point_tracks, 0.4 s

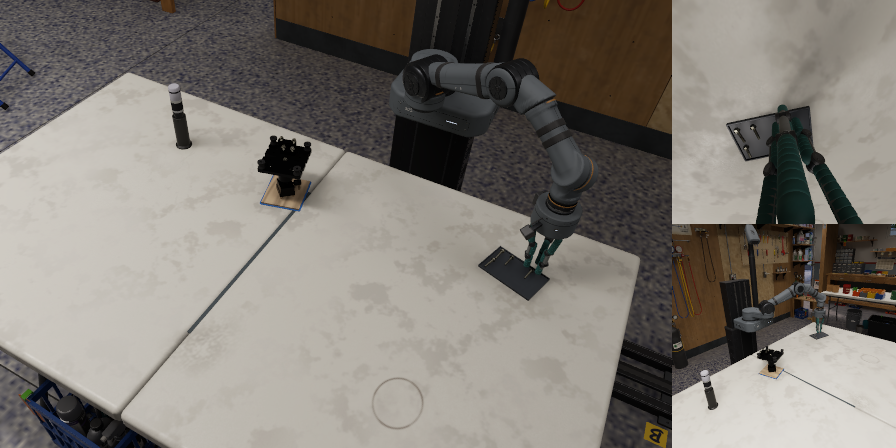R 492 98 1442, -3 70 71, 97 20 -15, 21. Base. Camera 1098, 4 -71 -71
0: (548.7, 228.9, 1.356)
1: (525.9, 261.0, 1.445)
2: (543.0, 264.6, 1.438)
base: (0.000, 0.000, 0.000)

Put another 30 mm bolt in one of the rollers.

0: (547.5, 231.9, 1.364)
1: (524.7, 263.8, 1.452)
2: (541.7, 267.4, 1.446)
